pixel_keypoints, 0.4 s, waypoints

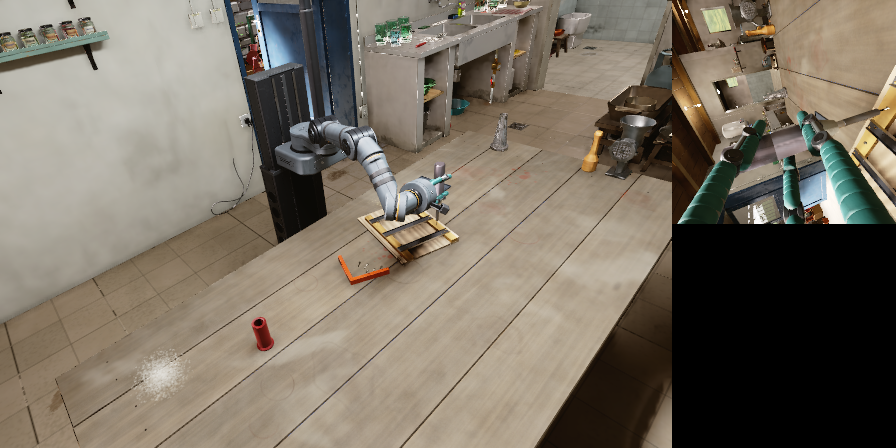R 353 -132 1337, 63 -29 72, 34 94 8, 52. Base. Camera 1657, -10 -81 -58

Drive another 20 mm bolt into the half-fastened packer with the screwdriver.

R587452502603432503605447501
